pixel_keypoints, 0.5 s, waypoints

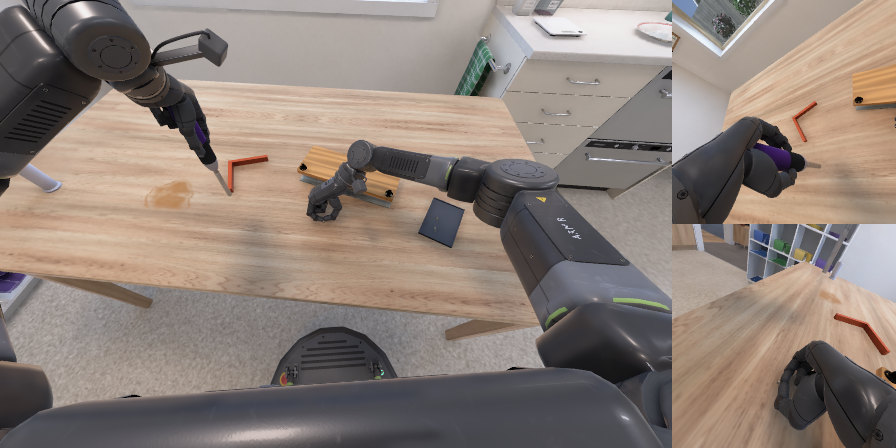R -39 -8 665, -3 77 64, -100 -3 -1, 0, tips 18 38 105, 19 51 107, 7 44 67, -10 41 60, -21 41 54. L -260 -154 433, -5 62 79, 29 76 -58, 23, tips 15 -27 124, 23 -65 125, 6 -66 125, -10 -43 56, -22 -42 51. Base. Head -3 53. Camera 561, 1 -53 -85

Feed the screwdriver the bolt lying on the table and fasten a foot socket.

R486436482t500503499i500497499m500500500r499500500l500499501 L330271497363385507365372488t501480493i498511497m500510496r500500500l500500500 B500500500
